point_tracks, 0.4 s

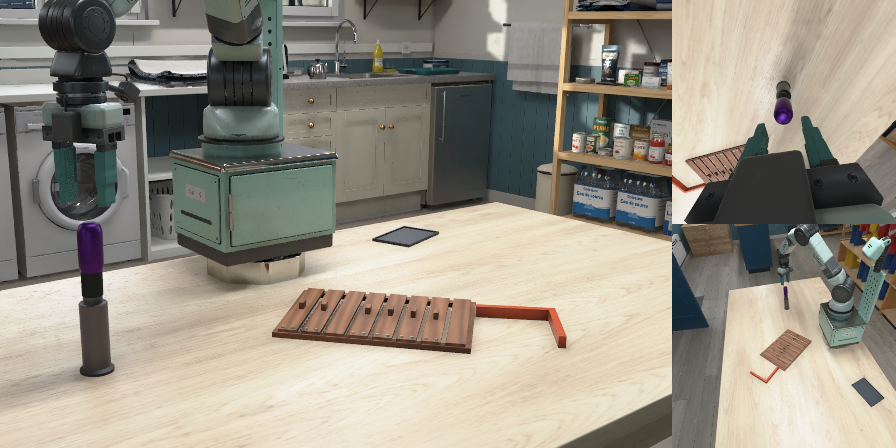R -336 -40 1110, -1 97 24, -95 -9 30, 49. Camera 1243, 1 -97 -24
0: (81.2, 104.0, 1.082)
1: (108.4, 195.3, 1.100)
2: (64.8, 191.5, 1.121)

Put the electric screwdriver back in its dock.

done
